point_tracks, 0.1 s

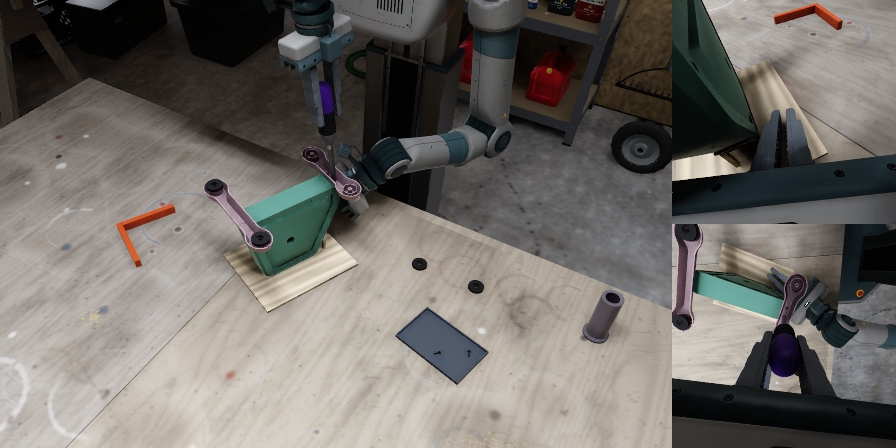R -18 -201 1116, 10 72 68, 69 -54 47, 33. L -89 7 1358, -79 57 22, -29 -67 69, 8. Base. Camera 976, 0 -72 -70
0: (317.2, 52.3, 1.034)
1: (314.8, 119.3, 1.103)
2: (335.1, 106.0, 1.128)
10: (337.6, 194.6, 1.332)
11: (293.0, 221.8, 1.367)
12: (296.1, 230.3, 1.348)
base: (0.000, 0.000, 0.000)

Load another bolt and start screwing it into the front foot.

0: (316.7, 54.6, 1.029)
1: (320.8, 117.0, 1.108)
2: (327.4, 111.0, 1.120)
10: (336.5, 201.1, 1.345)
11: (294.3, 229.0, 1.386)
12: (297.5, 237.8, 1.367)
